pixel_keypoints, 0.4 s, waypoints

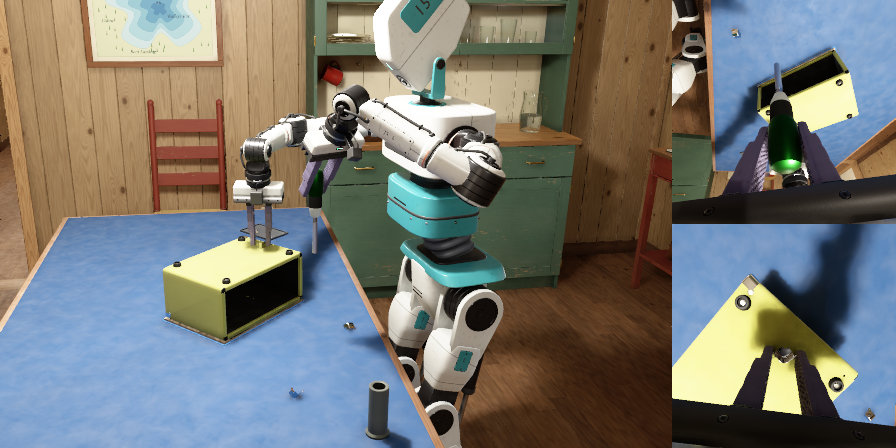R -206 45 1876, -1 91 41, 100 2 -3, 30. L -52 -82 1576, -32 64 70, -83 17 -54, 38. Base. Camera 829, 1 -95 -33

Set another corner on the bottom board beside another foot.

R424450501417512497432513497 L493389500473446506480444494 B500500500
